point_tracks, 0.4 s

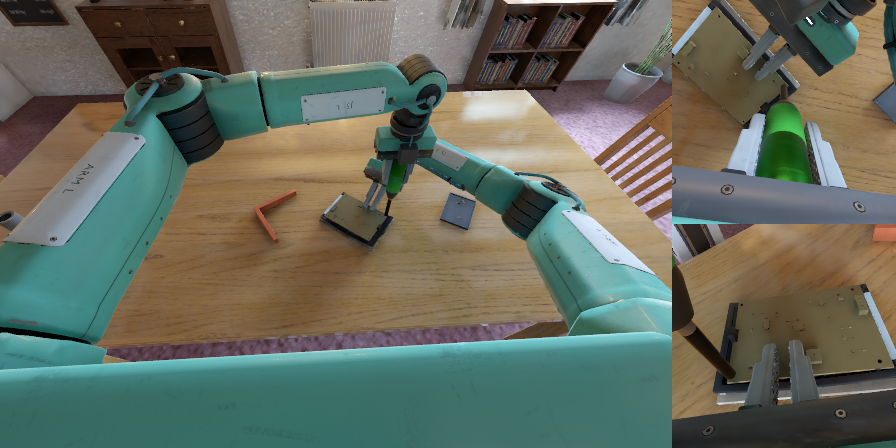R 93 -51 710, -46 89 -3, -85 -43 31, 11. L 136 -107 592, 0 59 81, 100 -4 3, 35. Base. Head -3 54. Camera 585, 0 -58 -81
0: (388.6, 166.1, 0.713)
1: (373.8, 206.7, 0.705)
2: (363.9, 202.2, 0.714)
10: (405.6, 130.9, 0.495)
11: (405.9, 176.1, 0.593)
12: (382.4, 177.0, 0.591)
base: (0.000, 0.000, 0.000)
head: (-0.054, 0.944)

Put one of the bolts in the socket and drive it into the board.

0: (388.5, 167.7, 0.716)
1: (373.8, 208.2, 0.708)
2: (364.0, 203.7, 0.718)
10: (405.0, 133.3, 0.499)
11: (398.0, 177.9, 0.596)
12: (389.4, 178.2, 0.596)
